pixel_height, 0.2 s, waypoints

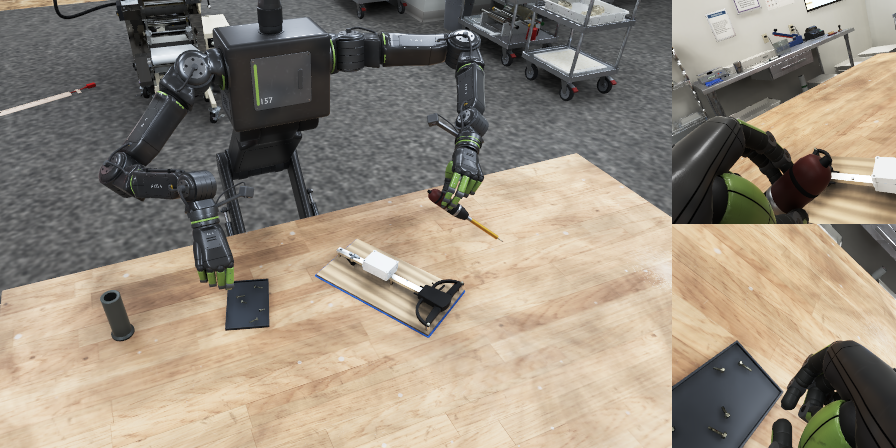R -236 833 842, 0 100 0, 38 0 -93, 2, tips 17 35 106, 18 59 108, 7 43 74, -10 40 66, -21 39 59. L 268 741 1029, -35 84 -41, -5 42 90, 26, tips 16 -27 124, 24 -68 125, 7 -68 125, -10 -43 56, -22 -42 51. Base. Camera 907, 0 62 79, 100 -1 0

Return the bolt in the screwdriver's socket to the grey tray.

R225282074500500500501t500500500i500500500m500500500r500500500l500500500 L449196187491476532485t501474491i499512497m499513495r499500500l501501501 B500501500
